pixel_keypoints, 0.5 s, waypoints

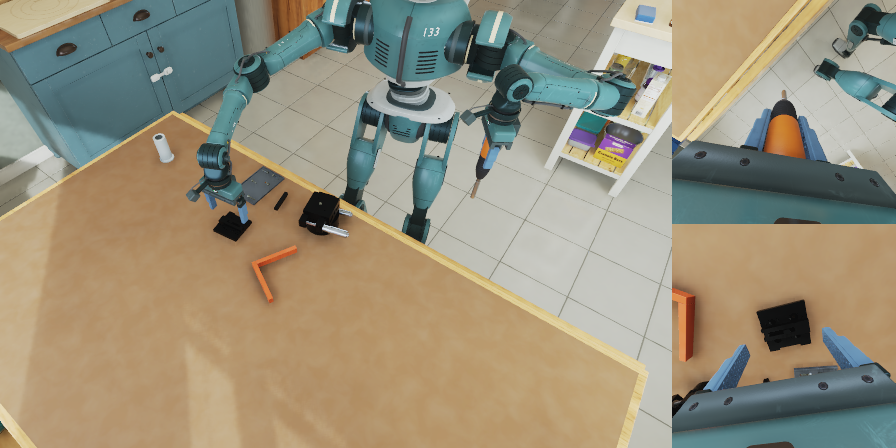R -310 -36 1250, 0 64 77, -88 -37 31, 102. L 374 -164 1077, -1 64 77, 3 -77 64, 35. Base. Camera 1019, 0 -64 -77

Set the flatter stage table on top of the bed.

R388458543412509540380488539 L663340499646390497651408502 B500500500
